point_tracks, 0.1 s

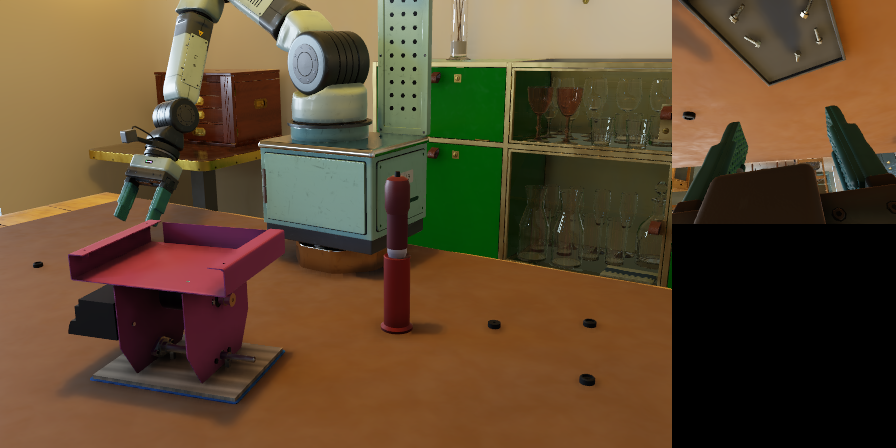R -393 -16 1339, -28 92 -28, 90 14 -42, 69. Camera 417, -2 -97 -26
0: (157.5, 160.8, 1.373)
1: (118.9, 212.0, 1.358)
2: (153.6, 218.1, 1.320)

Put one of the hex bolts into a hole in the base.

0: (169.1, 178.7, 1.398)
1: (130.0, 223.3, 1.352)
2: (149.2, 227.1, 1.330)
